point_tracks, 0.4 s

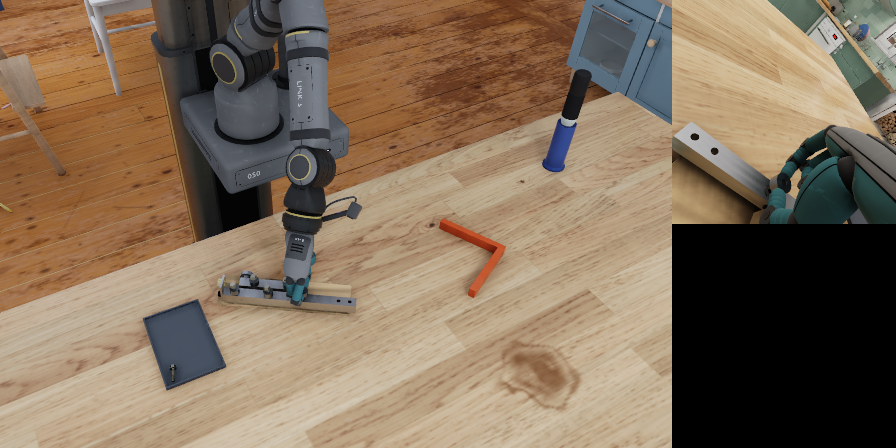R -58 118 1040, -1 71 70, -27 67 -69, 5, tips 14 27 90, 15 52 91, 6 37 55. Base. Camera 846, 1 -72 -70
0: (298.3, 244.3, 0.955)
1: (302.9, 287.9, 1.048)
2: (298.3, 299.1, 1.031)
3: (0.014, 0.027, 0.090)
4: (0.015, 0.052, 0.091)
5: (0.006, 0.037, 0.055)
base: (0.000, 0.000, 0.000)

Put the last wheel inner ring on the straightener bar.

0: (297.9, 245.1, 0.958)
1: (302.2, 289.4, 1.050)
2: (298.2, 299.1, 1.035)
3: (0.015, 0.029, 0.089)
4: (0.016, 0.049, 0.090)
5: (0.005, 0.037, 0.056)
